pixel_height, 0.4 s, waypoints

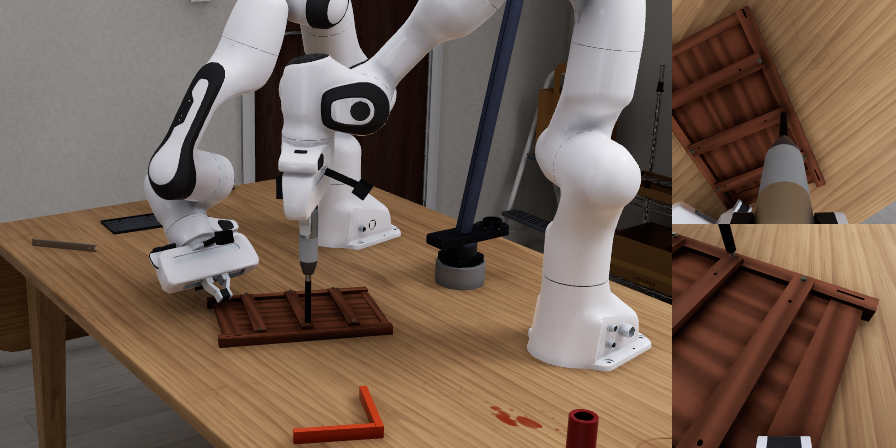R -198 735 1845, 49 64 -60, -77 0 -63, 0. L -38 560 1737, 1 100 0, -19 0 -98, 32. Camera 774, 0 31 95, 100 -2 0

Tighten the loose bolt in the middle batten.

R222293039 L307223211500500500468
